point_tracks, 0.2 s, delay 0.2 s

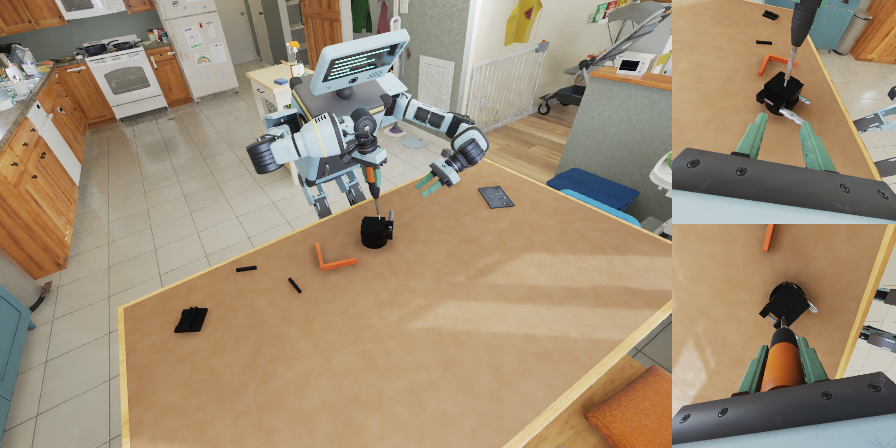R 124 -145 1095, 22 74 64, -69 -35 64, 36. L 309 -123 1173, -76 61 23, -25 -59 77, 43. Base. Camera 1617, -11 -77 -63
0: (366.4, 148.3, 1.019)
1: (378.4, 182.1, 1.077)
2: (365.7, 177.7, 1.113)
10: (448.9, 167.1, 1.146)
11: (417.0, 184.3, 1.197)
12: (424.9, 193.3, 1.149)
base: (0.000, 0.000, 0.000)

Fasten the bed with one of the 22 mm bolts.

0: (368.5, 150.5, 1.025)
1: (375.3, 185.1, 1.086)
2: (364.9, 180.8, 1.113)
10: (459.8, 156.4, 1.129)
11: (425.9, 173.1, 1.187)
12: (436.4, 184.1, 1.126)
